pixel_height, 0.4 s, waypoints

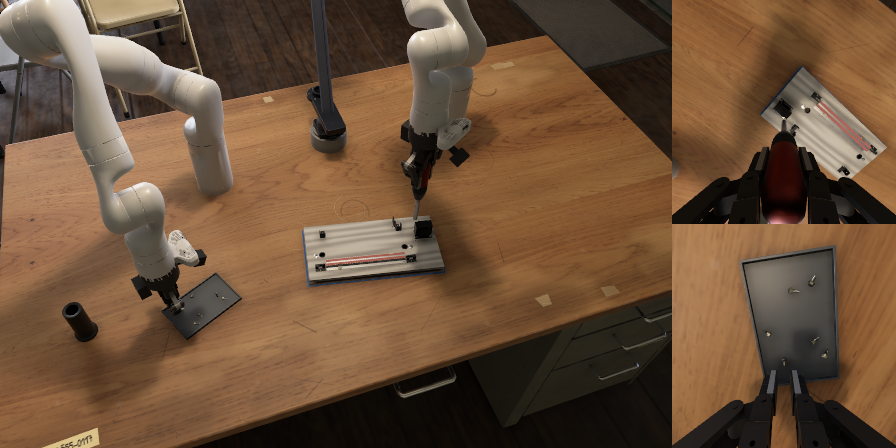R -350 1063 654, 0 100 0, 59 0 -81, 14. L 185 903 881, 3 100 -2, -67 1 -74, 32. Camera 1109, 0 77 63, 100 0 0

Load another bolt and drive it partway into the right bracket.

R171301049500498500495 L421173207500500500468
